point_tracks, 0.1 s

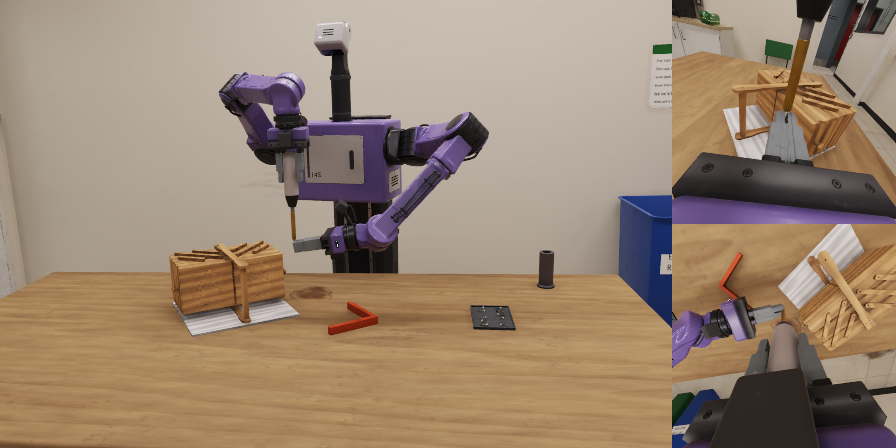R -112 -116 1534, 4 98 21, -99 0 15, 36. L -95 56 1571, -97 16 18, 14 -22 96, 2. Base. Camera 1324, -4 -98 -21
0: (287.3, 127.7, 1.509)
1: (300.8, 176.2, 1.530)
2: (278.9, 176.5, 1.538)
10: (343.5, 237.6, 1.549)
11: (298.6, 243.8, 1.581)
12: (296.8, 246.0, 1.560)
base: (0.000, 0.000, 0.000)

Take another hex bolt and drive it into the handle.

0: (287.4, 127.6, 1.509)
1: (294.0, 176.3, 1.533)
2: (285.7, 176.4, 1.536)
10: (343.8, 237.6, 1.549)
11: (298.6, 243.6, 1.580)
12: (297.0, 245.6, 1.561)
